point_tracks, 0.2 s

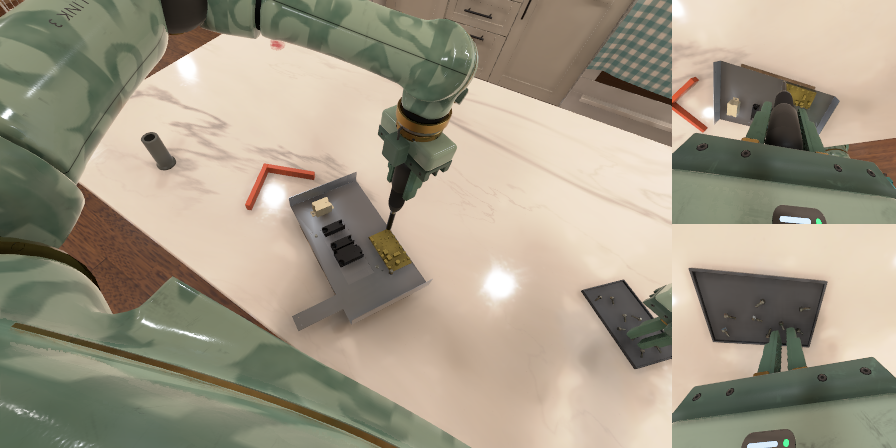R 541 200 547, -7 57 82, 52 72 -45, 9. L 111 -68 523, -2 53 85, 51 73 -45, 35. Base. Head 28 58. Camera 598, 0 -53 -85
0: (714.4, 314.3, 0.449)
1: (633.3, 329.0, 0.554)
2: (649.5, 343.8, 0.540)
10: (417.9, 125.9, 0.421)
11: (410.7, 193.8, 0.511)
12: (391.2, 172.1, 0.535)
base: (0.000, 0.000, 0.000)
head: (0.490, 1.011)

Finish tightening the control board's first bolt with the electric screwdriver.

0: (714.2, 314.1, 0.449)
1: (633.1, 328.8, 0.554)
2: (649.5, 343.8, 0.541)
10: (417.5, 127.1, 0.423)
11: (408.6, 192.3, 0.515)
12: (392.7, 174.6, 0.535)
head: (0.489, 1.011)
